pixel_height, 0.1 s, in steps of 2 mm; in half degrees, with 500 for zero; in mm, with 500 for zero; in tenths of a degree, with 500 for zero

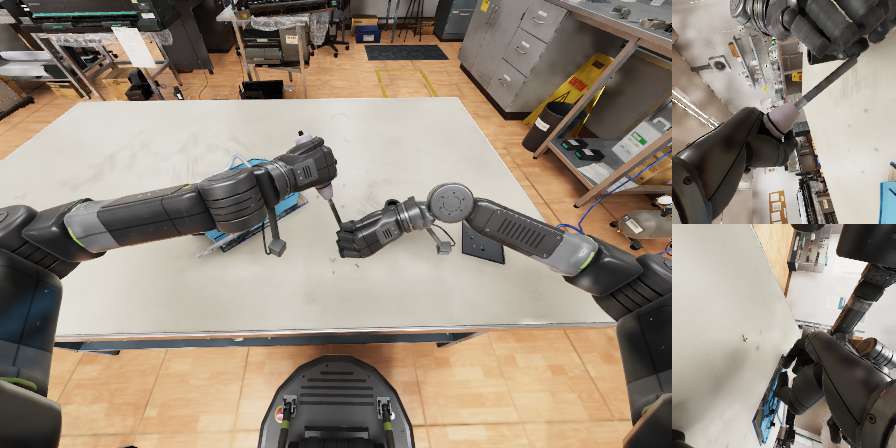R 18 427 275, -63 60 50, -62 0 -78, 0, tips 18 36 106, 18 58 108, 7 44 74, -10 41 65, -21 39 58. L -40 310 384, -5 46 89, -97 17 -14, 0, tips 36 -62 104, 20 -35 71, 5 -34 71, -9 -29 68, -21 -28 66. Base. Camera 1252, 0 81 59, 100 0 0

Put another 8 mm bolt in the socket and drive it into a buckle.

R343236413t500500500i500500500m500500500r500499501l500500501 L308157480498479509500t499497498i502489484m500489484r498488481l498488481 B500500500
